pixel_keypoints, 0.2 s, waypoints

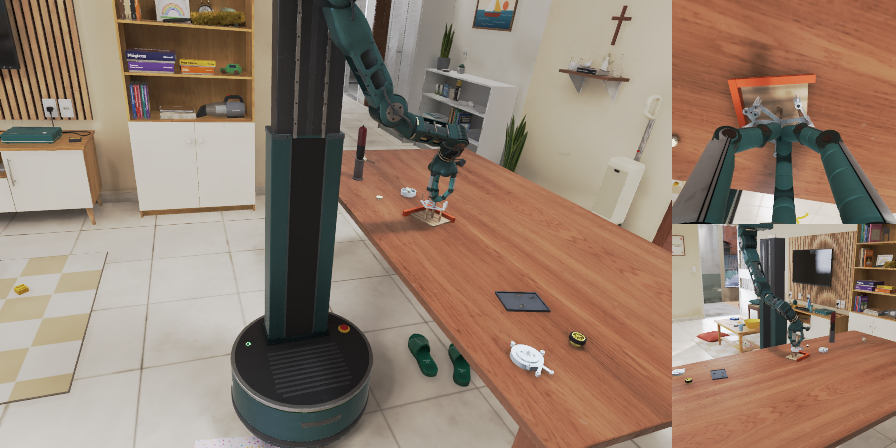R 351 -89 1483, -8 90 43, 5 44 -90, 0, tips 0 -12 149, 4 2 149, -5 3 150. Base. Camera 627, 8 -90 -44

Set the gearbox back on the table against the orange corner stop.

R606411500598459504600463497t500499500i502501500m498501500 B500500500
